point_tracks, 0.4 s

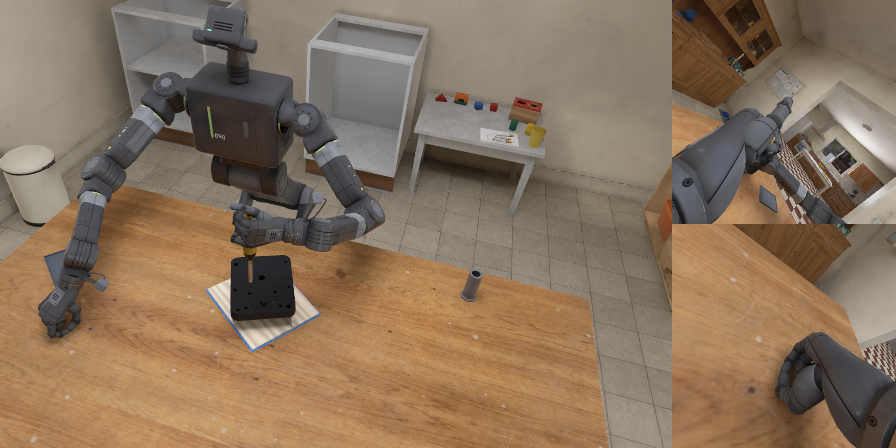R -705 284 1333, -7 76 65, -57 50 -65, 0, tips 18 40 106, 19 52 108, 7 45 63, -10 43 56, -22 42 51. L -247 -34 1171, -85 -45 25, 45 -39 80, 0, tips 66 -95 79, 21 -34 65, 6 -30 59, -11 -27 54, -29 -43 71. Base. Camera 1126, 7 -76 -65
0: (53.7, 301.1, 1.255)
1: (70.4, 328.7, 1.339)
2: (63.5, 333.6, 1.327)
3: (0.018, 0.040, 0.106)
4: (0.019, 0.052, 0.108)
5: (0.007, 0.045, 0.063)
6: (-0.010, 0.043, 0.056)
7: (-0.022, 0.042, 0.051)
10: (270.6, 232.1, 1.140)
11: (230.5, 206.7, 1.179)
12: (225.2, 209.9, 1.163)
13: (0.066, -0.095, 0.079)
14: (0.021, -0.034, 0.065)
15: (0.006, -0.030, 0.059)
16: (-0.011, -0.027, 0.054)
17: (-0.029, -0.043, 0.071)
base: (0.000, 0.000, 0.000)

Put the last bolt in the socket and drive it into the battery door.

0: (53.5, 300.5, 1.254)
1: (70.3, 328.1, 1.338)
2: (63.3, 333.0, 1.325)
3: (0.020, 0.055, 0.097)
4: (0.023, 0.037, 0.097)
5: (0.007, 0.045, 0.062)
10: (270.6, 231.7, 1.139)
11: (230.6, 206.5, 1.179)
12: (225.1, 209.8, 1.162)
13: (0.064, -0.096, 0.079)
14: (0.021, -0.035, 0.062)
15: (0.005, -0.033, 0.058)
16: (-0.011, -0.028, 0.051)
17: (-0.029, -0.043, 0.070)
